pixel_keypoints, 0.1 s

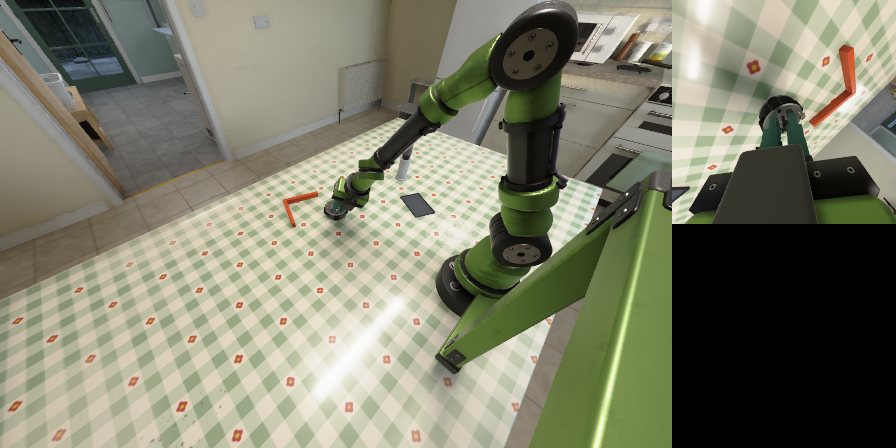R 9 -55 718, -34 32 88, -93 -29 -25, 13. Camera 547, 0 -69 -73

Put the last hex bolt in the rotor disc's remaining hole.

R517449506505476503499473507
